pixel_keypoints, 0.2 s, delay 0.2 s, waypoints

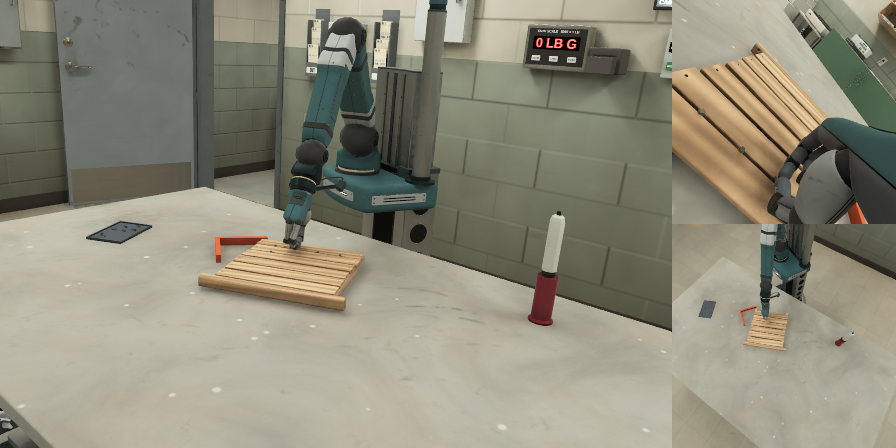R -96 60 1402, -10 95 31, -27 27 -92, 0, tips 18 40 106, 19 54 107, 6 43 69. Base. Camera 501, 6 -95 -29

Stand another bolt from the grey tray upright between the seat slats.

Rt500499500i500501500m500501500 B500500500
